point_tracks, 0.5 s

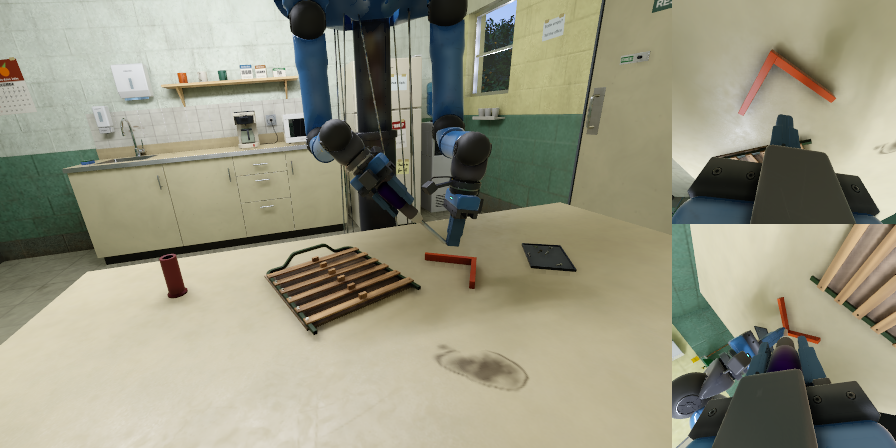R 153 -45 752, 69 72 5, -63 58 52, 39. L 290 41 788, -7 94 33, -1 33 -94, 0. Base. Camera 412, -8 -94 -33
0: (364.8, 167.1, 0.747)
1: (409.2, 196.2, 0.737)
2: (390.8, 211.4, 0.768)
10: (461.8, 192.5, 0.748)
11: (453.3, 241.2, 0.779)
12: (450.6, 238.1, 0.798)
base: (0.000, 0.000, 0.000)

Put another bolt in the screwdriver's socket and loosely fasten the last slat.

0: (364.8, 166.9, 0.747)
1: (407.6, 197.4, 0.740)
2: (392.2, 210.0, 0.766)
10: (462.0, 192.6, 0.749)
11: (454.1, 242.2, 0.774)
12: (449.9, 237.5, 0.803)
